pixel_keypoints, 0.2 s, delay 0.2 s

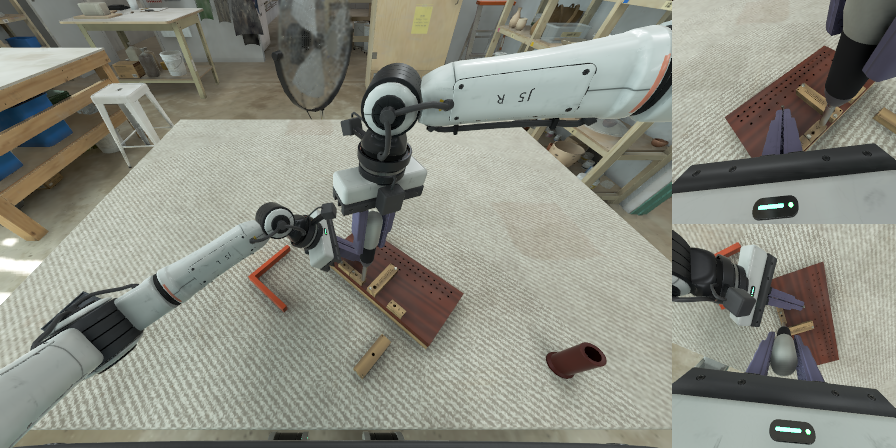R 64 36 457, 0 67 74, 94 -26 23, 34. L 73 83 606, 73 35 58, 18 73 -66, 2. Base. Head 0 48. Camera 555, 0 -67 -74

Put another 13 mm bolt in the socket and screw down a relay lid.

R540458505527530512537526496 L492528506527552510526545501
